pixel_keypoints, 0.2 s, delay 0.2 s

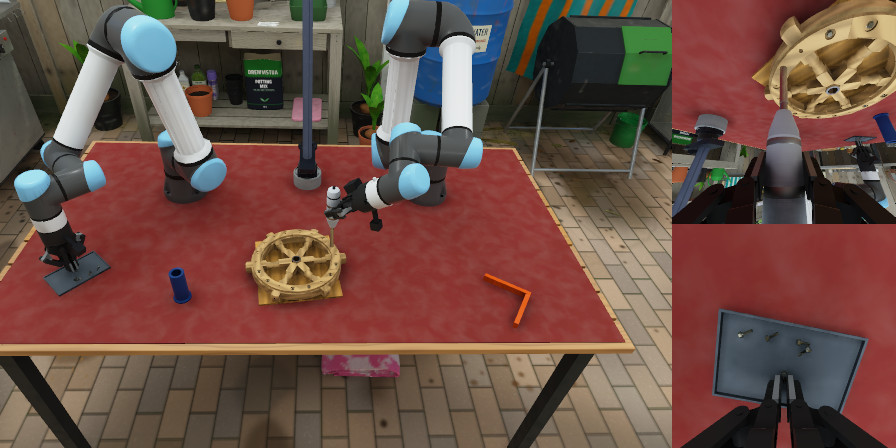R -746 111 1316, -4 75 66, -50 56 -66, 5. L -1 -43 1291, -67 21 71, -53 53 -66, 37. Camera 1001, 4 -76 -65

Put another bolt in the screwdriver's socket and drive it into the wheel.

R221510500241552502231563498 L531456500494480501503467496
